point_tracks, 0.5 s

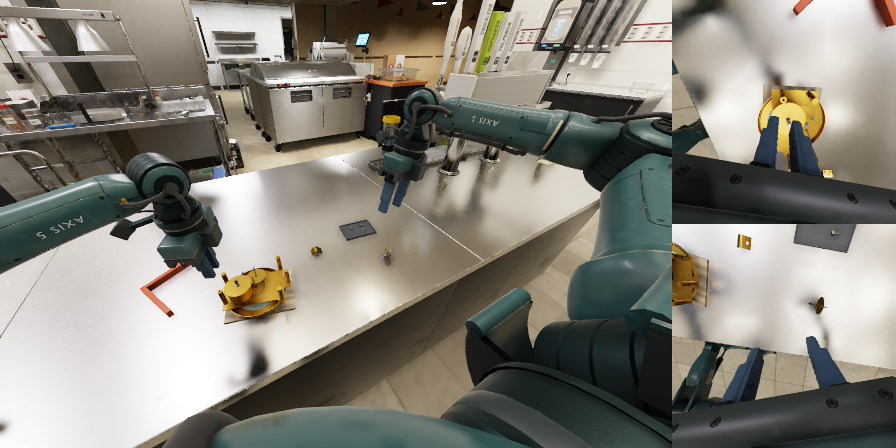R 131 -48 534, -16 83 54, 70 -29 65, 51. L -258 91 460, -2 75 66, -8 -66 74, 14. Base. Head -28 38. Camera 513, 0 -79 -62
0: (406.6, 153.0, 0.470)
1: (381.3, 206.6, 0.511)
2: (397.5, 199.8, 0.557)
10: (184.8, 223.6, 0.381)
11: (212.4, 260.6, 0.473)
12: (206.8, 274.0, 0.448)
base: (0.000, 0.000, 0.000)
head: (-0.489, 0.663)

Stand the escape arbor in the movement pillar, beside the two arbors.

0: (420.8, 176.9, 0.541)
1: (389.3, 216.0, 0.585)
2: (403.1, 220.8, 0.597)
10: (86.7, 236.2, 0.300)
11: (141.0, 272.7, 0.398)
12: (133.6, 290.2, 0.375)
head: (-0.487, 0.662)
